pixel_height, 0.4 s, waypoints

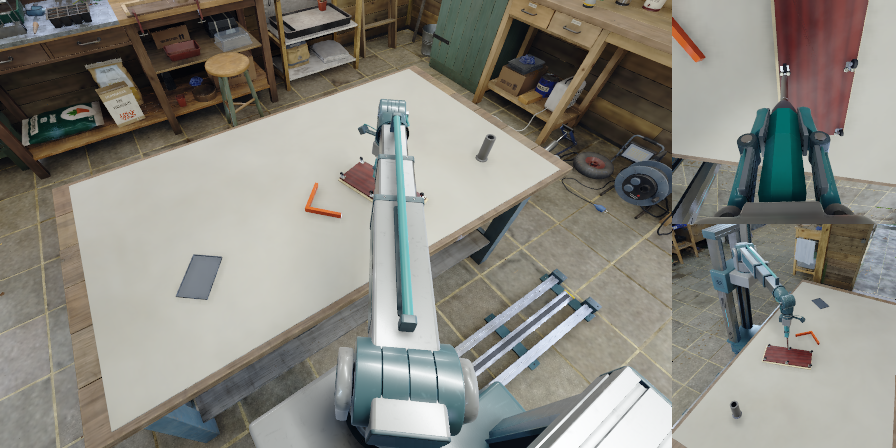R 148 749 790, -2 100 4, 68 -2 73, 28. Base. Camera 902, 0 79 61, 100 0 0

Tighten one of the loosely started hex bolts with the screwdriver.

R379169151493500499472 B500500500
